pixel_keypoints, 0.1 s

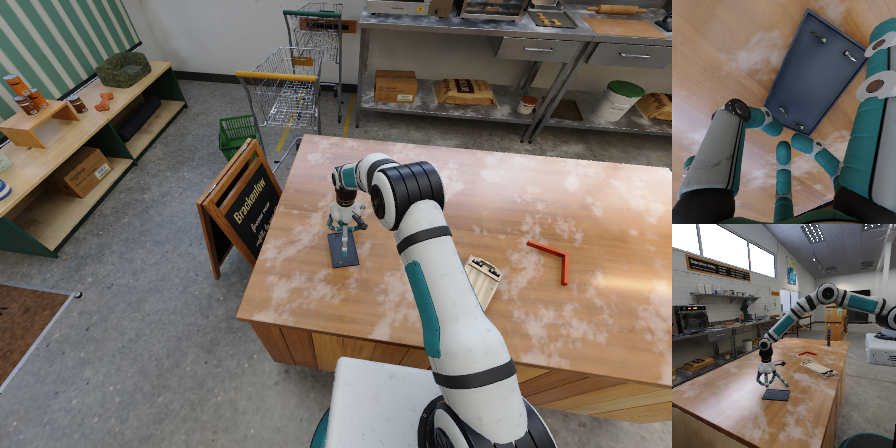R 31 18 1063, 0 62 78, -94 -26 21, 16, tips 0 -16 132, 113 -36 129, 10 13 132, -10 13 132, -113 -36 129. Base. Camera 900, 0 -62 -78

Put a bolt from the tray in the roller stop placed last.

R509477515514512511502506515t500500500i501500499m500501500r500501500l500500500 B500500500
